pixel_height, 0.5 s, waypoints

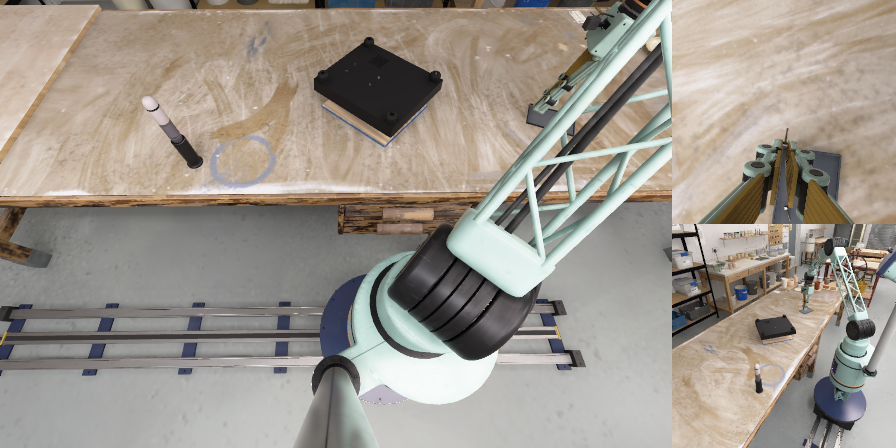R 646 581 683, -22 97 -5, 39 13 91, 6. Base. Head -26 65. Camera 653, 0 91 42, 100 0 0

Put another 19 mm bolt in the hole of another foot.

R512101101470568542498
